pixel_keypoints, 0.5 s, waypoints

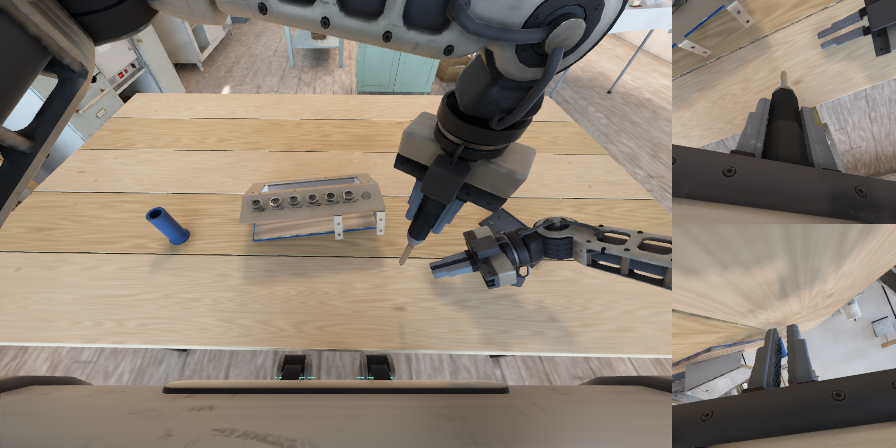R 216 97 485, -86 35 37, -1 71 -70, 8. L 123 -10 310, 0 57 82, 80 49 -34, 28. Base. Head 0 55. Camera 490, 0 -57 -82

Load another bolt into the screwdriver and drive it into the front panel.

R695518457630549516631561498 L550269451540425488526420446 B500500500
